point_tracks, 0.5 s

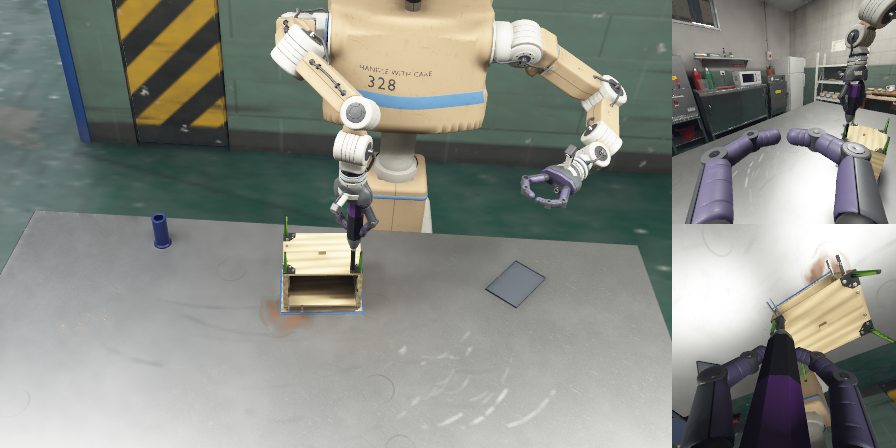R 39 7 1708, 2 70 72, -85 -37 38, 26, tips 0 -26 145, 0 17 145. L 441 -54 1673, -74 44 -52, -68 -51 53, 5, tips 0 11 130, 0 -11 131. Base. Camera 1416, 3 -75 -66
0: (352.1, 187.7, 1.622)
1: (360.8, 229.9, 1.699)
2: (343.5, 222.3, 1.716)
3: (0.000, -0.026, 0.145)
4: (0.000, 0.017, 0.145)
10: (562.4, 177.2, 1.735)
11: (526.9, 196.1, 1.680)
12: (536.1, 201.6, 1.666)
13: (0.000, 0.011, 0.130)
14: (0.000, -0.011, 0.131)
base: (0.000, 0.000, 0.000)

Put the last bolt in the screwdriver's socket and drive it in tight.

0: (351.8, 189.3, 1.624)
1: (357.6, 229.9, 1.705)
2: (345.8, 224.7, 1.717)
3: (0.000, 0.001, 0.135)
4: (0.000, -0.020, 0.123)
10: (562.4, 177.3, 1.735)
11: (526.8, 196.1, 1.679)
12: (536.0, 201.6, 1.666)
